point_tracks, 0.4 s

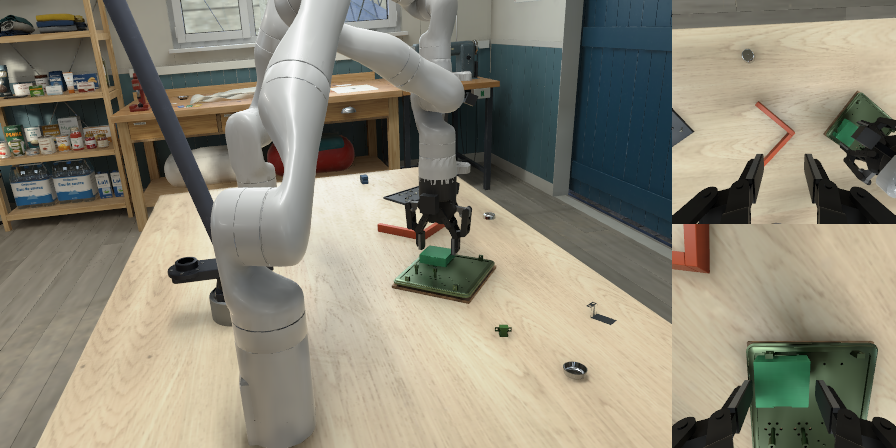R 213 40 1155, 7 94 34, 85 13 -52, 66. L 233 -186 1288, 6 97 25, 6 25 -97, 44. Camera 1265, -7 -94 -34
0: (436.6, 187.2, 1.114)
1: (417.9, 239.2, 1.177)
2: (456.5, 245.1, 1.133)
10: (434.3, 90.4, 1.259)
11: (438.1, 144.7, 1.258)
12: (431.8, 141.8, 1.319)

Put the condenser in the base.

0: (446.5, 175.5, 1.058)
1: (434.2, 231.7, 1.114)
2: (459.3, 235.8, 1.084)
10: (450.4, 97.2, 1.239)
11: (450.9, 148.3, 1.205)
12: (450.4, 152.5, 1.268)
